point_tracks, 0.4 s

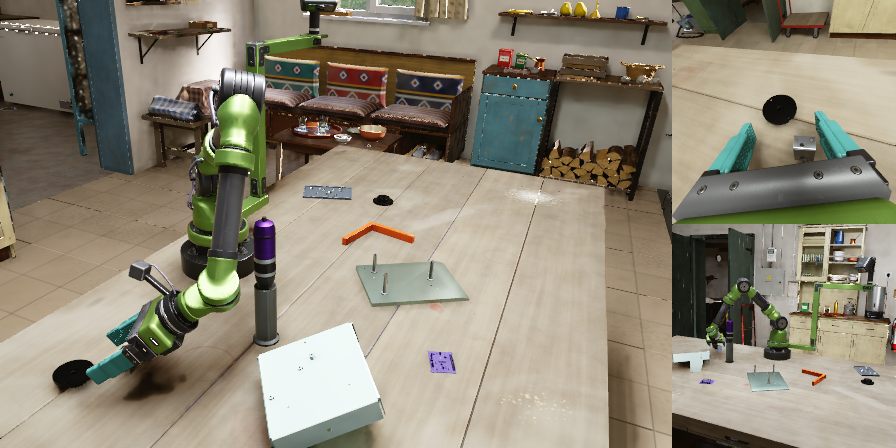R -361 207 862, -85 50 18, -5 -42 91, 83. Camera 1361, 4 -91 -41
0: (167.3, 317.8, 0.841)
1: (96.5, 375.0, 0.816)
2: (117.7, 333.9, 0.909)

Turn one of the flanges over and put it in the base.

0: (149.8, 326.6, 0.845)
1: (78.8, 386.5, 0.814)
2: (100.0, 342.6, 0.911)
